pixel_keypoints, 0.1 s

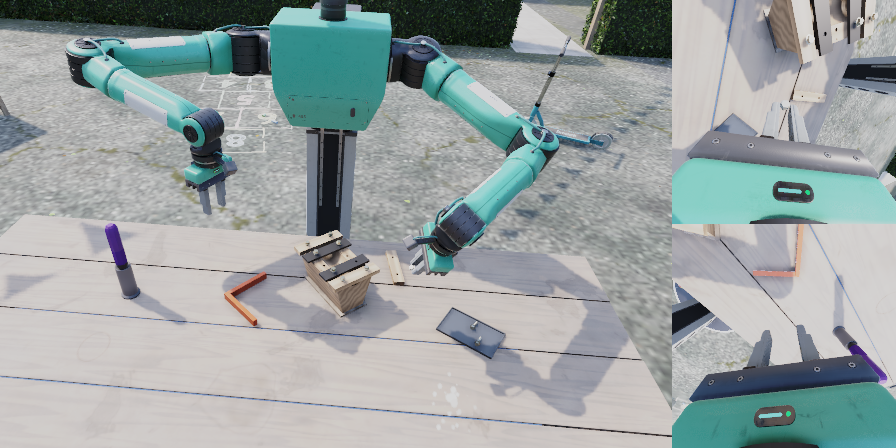R -302 -47 1144, -4 81 59, -56 47 -68, 37. L 194 102 1107, -30 48 82, -6 -87 49, 14. Base. Camera 1659, 4 -81 -59

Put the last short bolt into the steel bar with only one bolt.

R372407500 L587517521559543511558553516
